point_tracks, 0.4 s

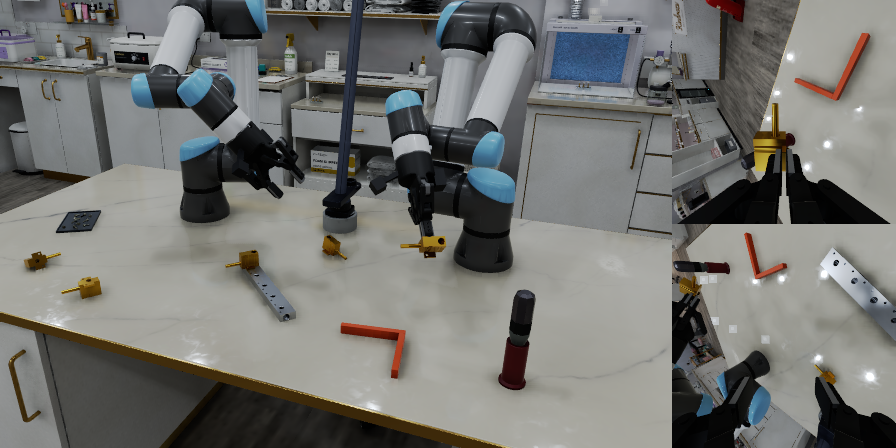R -109 -90 1269, 66 70 28, -70 43 56, 66. L 174 9 1118, 12 93 -35, -8 36 93, 4. Camera 674, 1 -92 -39
0: (247.2, 141.8, 1.236)
1: (298.5, 172.6, 1.245)
2: (272.9, 191.2, 1.294)
10: (414.8, 171.9, 1.160)
11: (423.8, 229.7, 1.129)
12: (426.5, 225.4, 1.107)

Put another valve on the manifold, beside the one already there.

0: (245.7, 136.8, 1.225)
1: (298.3, 165.6, 1.229)
2: (276.2, 184.3, 1.281)
10: (394.3, 167.0, 1.190)
11: (400.4, 221.2, 1.146)
12: (399.3, 216.7, 1.128)
